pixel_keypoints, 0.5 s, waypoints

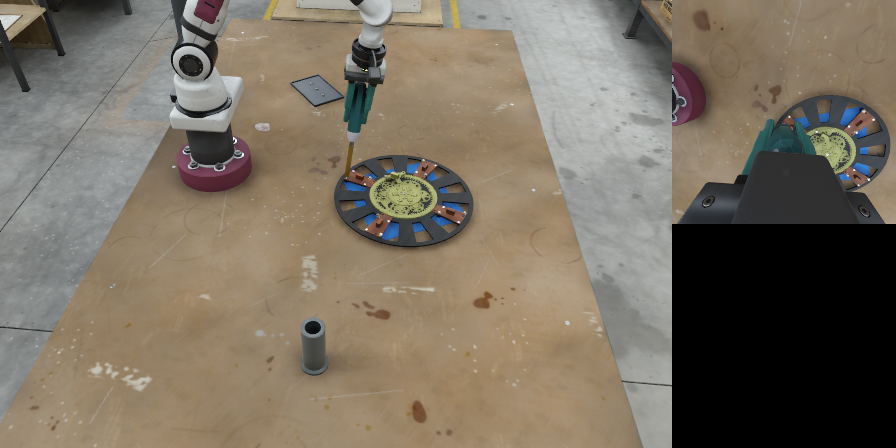R 43 -238 1206, -14 70 70, 99 10 11, 28. Camera 1563, 0 -72 -69

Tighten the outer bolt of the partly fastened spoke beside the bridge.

R528266499514338501523339498
